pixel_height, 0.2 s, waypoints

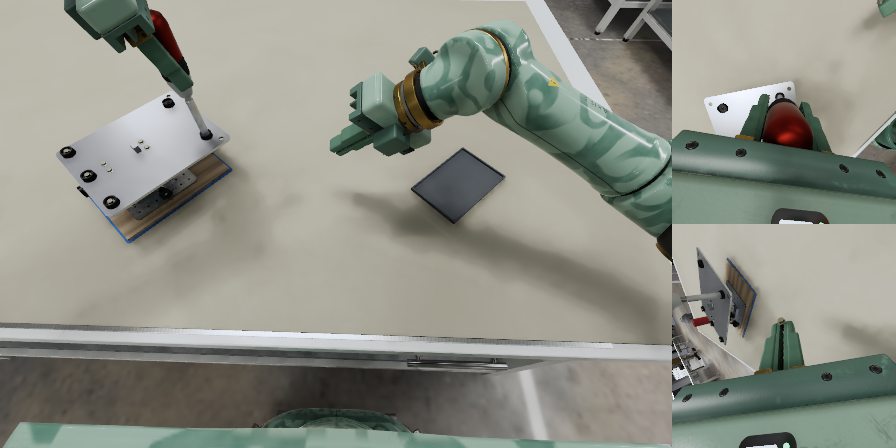R 7 344 341, -68 71 19, 73 67 11, 3. L -212 255 390, 27 96 13, 41 1 -91, 36. Base. Camera 449, 0 86 51, 100 0 0

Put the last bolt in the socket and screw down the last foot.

R326142110514489503497 L179072188499500500464 B500499500
